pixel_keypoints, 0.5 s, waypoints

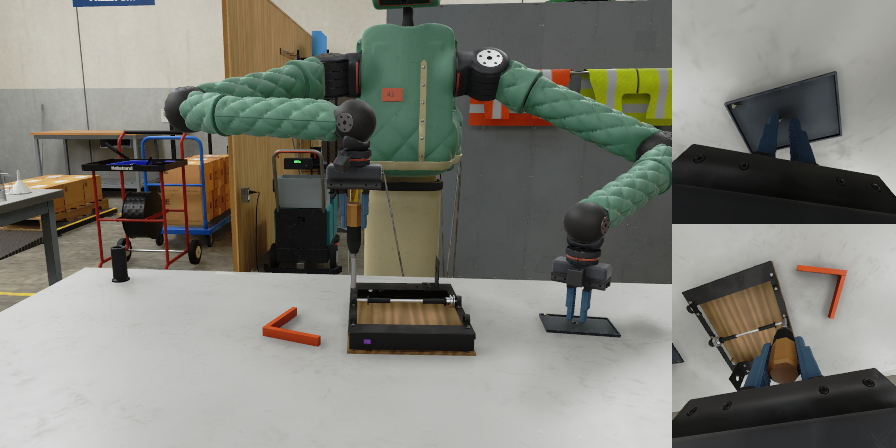R 38 -5 1147, 0 97 23, -99 -2 10, 31. L 530 200 1196, 0 98 21, 77 13 -63, 16. Camera 475, 0 -98 -21

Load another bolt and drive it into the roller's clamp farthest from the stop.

R517411500527496500507495499 L741556499743637500730631499
